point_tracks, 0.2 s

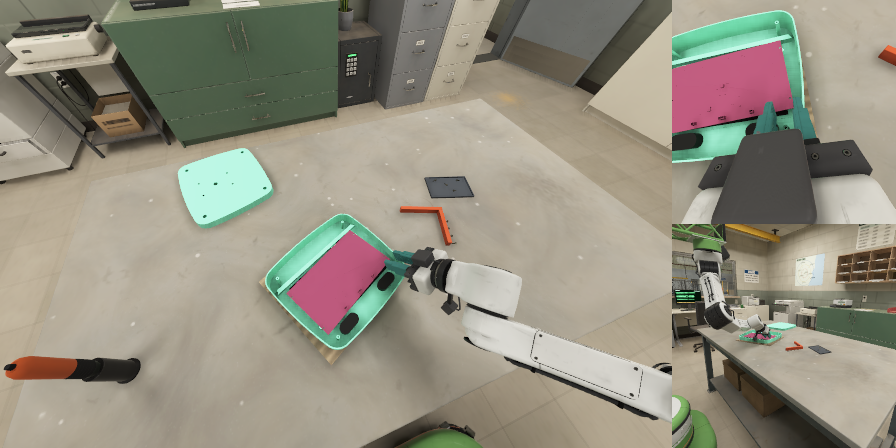R 150 94 587, -55 -9 83, 70 -59 40, 26. Base. Head -20 56. Camera 1363, 0 -56 -83
0: (436.5, 271.9, 0.488)
1: (388.0, 265.6, 0.578)
2: (398.7, 253.8, 0.597)
base: (0.000, 0.000, 0.000)
head: (-0.347, 0.979)

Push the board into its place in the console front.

0: (437.9, 268.6, 0.477)
1: (389.0, 262.6, 0.569)
2: (398.9, 251.6, 0.586)
